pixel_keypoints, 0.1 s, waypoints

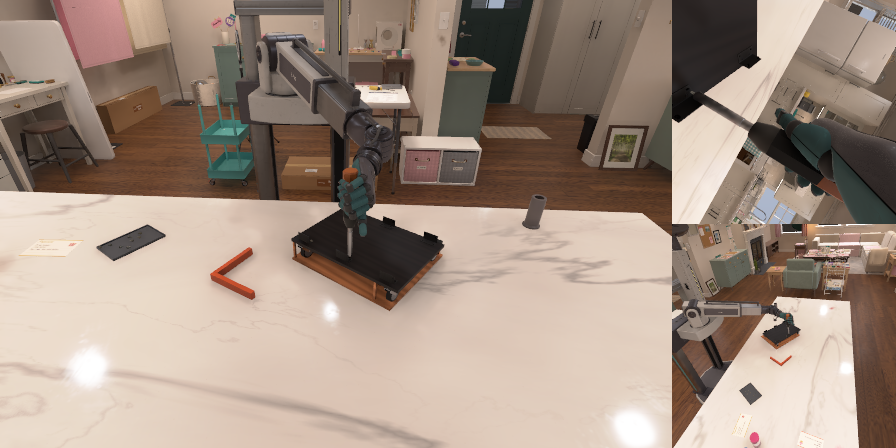R -11 -26 742, -84 47 -26, 50 49 -72, 0, tips 66 95 79, 21 40 86, 5 32 79, -11 31 74, -28 38 72. Base. Camera 573, -1 -86 -52

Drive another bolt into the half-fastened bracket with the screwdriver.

R541444505491480505496487505t498499502i500499494m500500493r500500495l500500498 B500500500
